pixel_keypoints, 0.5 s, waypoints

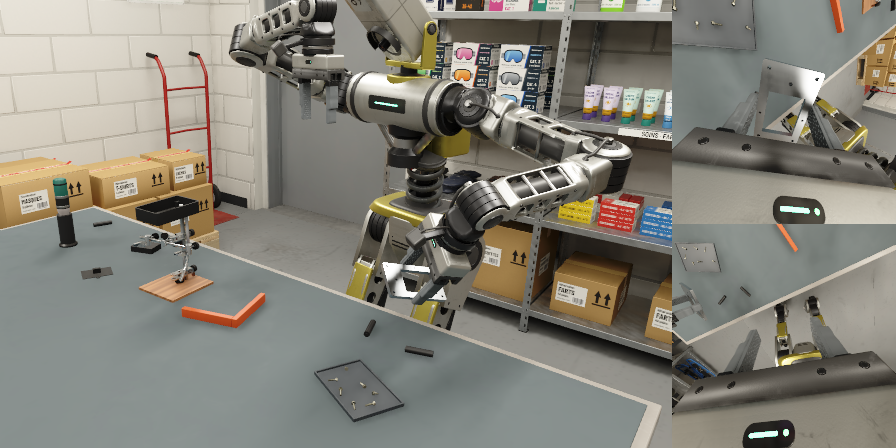R -36 -224 1187, 0 95 31, -66 -24 71, 70. L 138 99 1021, -41 61 68, -18 -78 59, 69. Base. Camera 595, 2 -94 -33

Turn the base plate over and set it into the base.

R446275552469350530457361498 L573481543531489538533546559 B500500500
